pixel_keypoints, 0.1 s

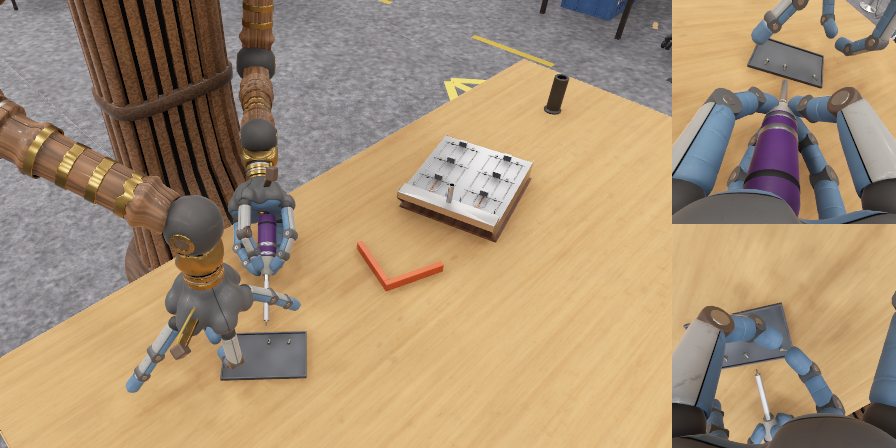R -195 209 973, -1 73 68, -56 -57 61, 13, tips 0 -16 163, 146 0 158, 0 16 162, -145 0 158. L -137 80 1112, 9 93 -36, -47 -28 -84, 19, tips 0 20 177, 22 0 177, 1 -19 177, -17 0 178. Base. Camera 1630, 0 -74 -68

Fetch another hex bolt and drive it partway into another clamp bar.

R374615500389695498379672502t500500500i500500500m500500500r500500500 L426468503424551509432555498t503484490i465500474m504522486r519498489 B500500500
